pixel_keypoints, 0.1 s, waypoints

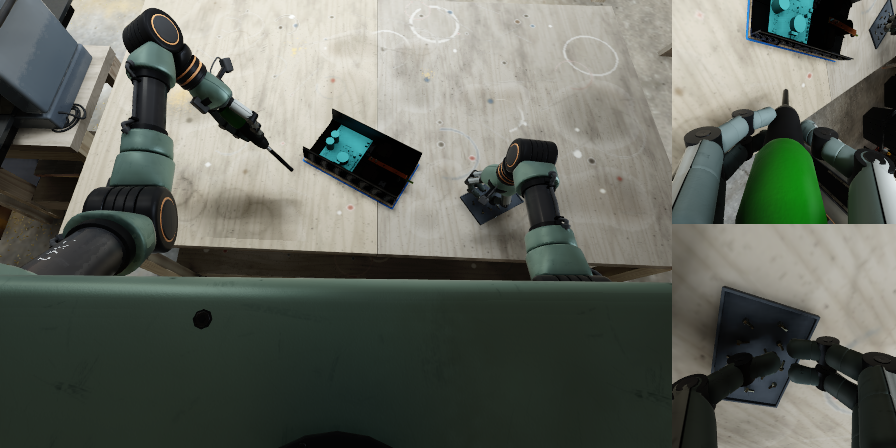R 390 -78 876, 2 23 97, -76 -63 17, 5, tips 0 -12 130, 12 10 131, -12 11 130. L -186 -203 717, 51 46 73, 76 16 -63, 20, tips 0 21 145, 12 -15 146, -12 -17 146. Base. Camera 830, 0 -36 -93

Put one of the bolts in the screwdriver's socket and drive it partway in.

R665431499646459500640453499t500500499i500500500m500500500 L409328507458381485451387474t500469485i500527486m500525488 B500500500
